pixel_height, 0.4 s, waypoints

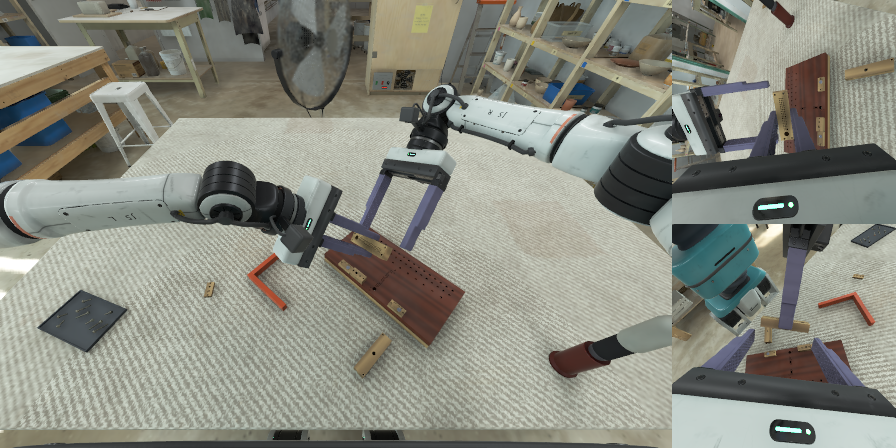R 96 358 301, -41 66 -62, -53 38 76, 107. L 60 358 274, 74 65 20, -41 66 -63, 23. Base. Head 0 48. Camera 546, 0 74 67, 100 0 0

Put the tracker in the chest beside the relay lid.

R414225192508500495500 L367259179476479511491
